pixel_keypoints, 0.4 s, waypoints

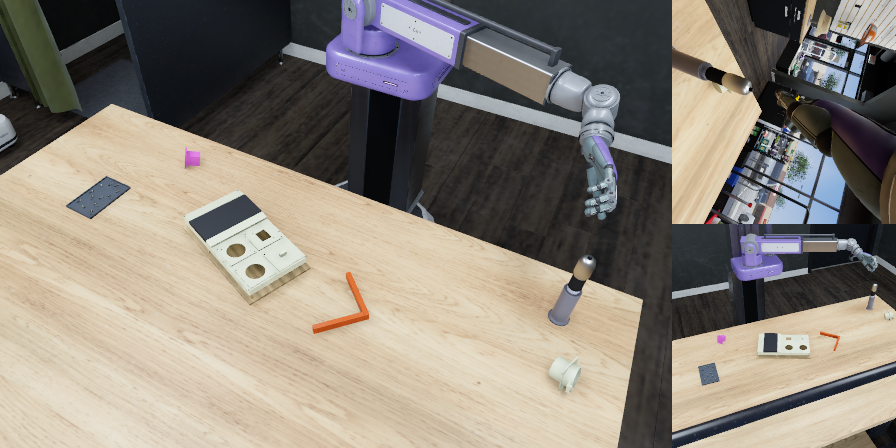R 463 -47 1057, -78 63 -5, 54 62 -57, 0, tips 65 96 79, 23 88 109, 4 93 116, -13 87 111, -33 76 96. Base. Camera 1021, 1 -71 -71

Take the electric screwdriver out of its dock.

R818425522777477502786486506t500500501i500500500m500499501r500500500l500500500 B500500500
